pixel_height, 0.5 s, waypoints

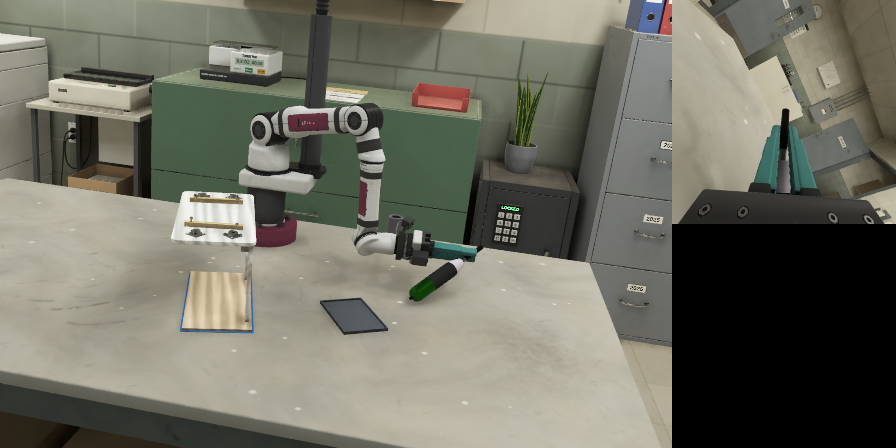R 365 584 1591, 99 2 -11, -4 -86 -51, 11. Camera 669, 3 32 95, 100 -9 0

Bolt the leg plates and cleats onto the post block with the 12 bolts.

R470256080515493512490
